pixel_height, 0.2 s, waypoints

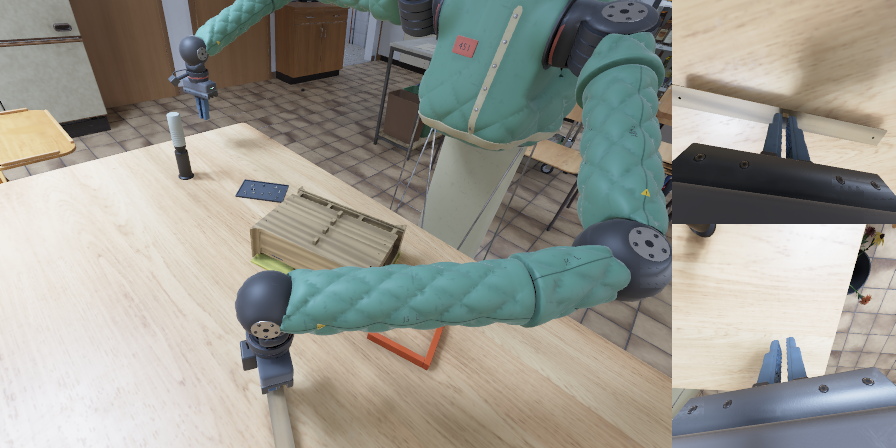R -424 500 1180, 1 100 0, -88 1 47, 9. L -55 583 285, 0 100 0, 31 0 -95, 7. Base. Camera 621, 6 63 78, 100 -9 0

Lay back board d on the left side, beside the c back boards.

R203114122500500500501 L275347113501499501493 B499500500
